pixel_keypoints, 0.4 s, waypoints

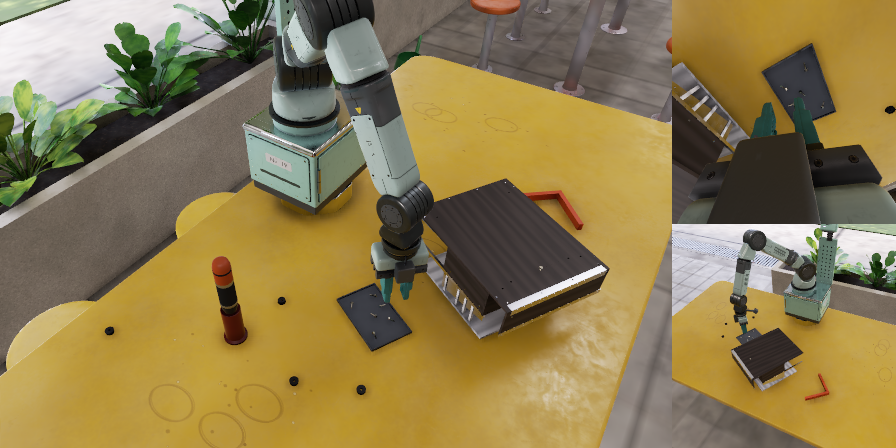R 115 132 1041, 0 73 68, -98 13 -14, 26. Camera 911, 0 -73 -68

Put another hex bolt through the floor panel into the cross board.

R539581533546635532525645528
